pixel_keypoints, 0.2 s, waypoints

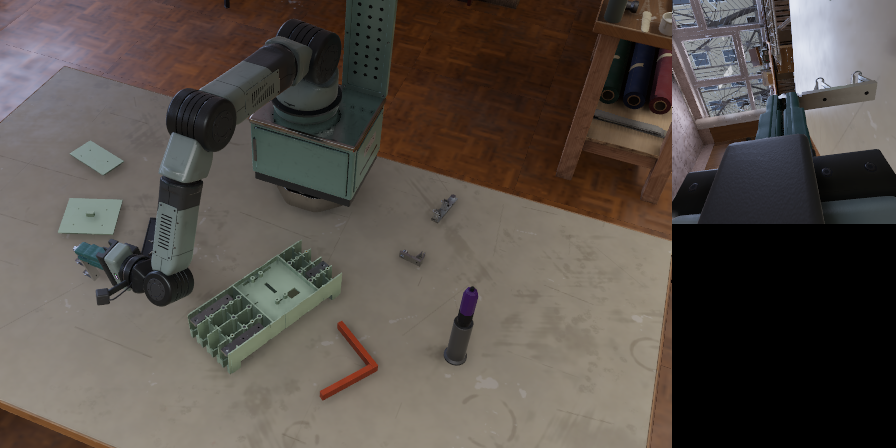R -515 58 1621, -86 -26 43, 15 68 72, 7. Camera 1347, 4 -70 -72

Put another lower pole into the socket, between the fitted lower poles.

R311557474265550483271559480
